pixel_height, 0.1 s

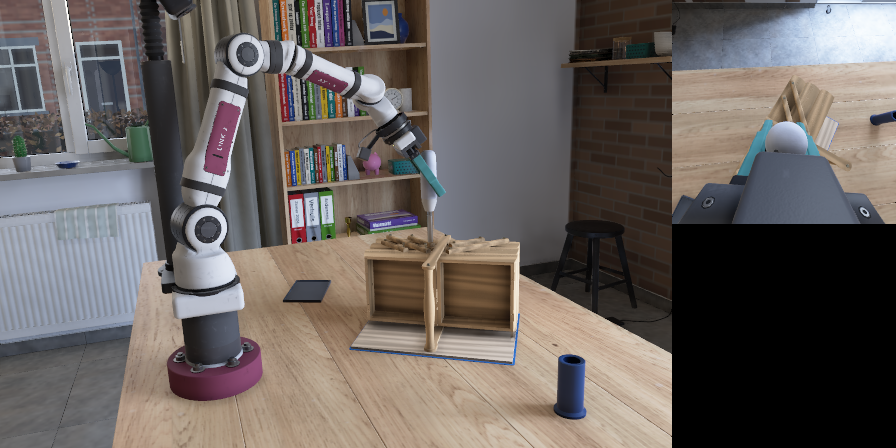R 196 231 1220, 55 84 5, 9 0 -100, 33. Camera 523, -1 23 97, 100 6 0

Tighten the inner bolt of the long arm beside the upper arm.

R435185296501500500467
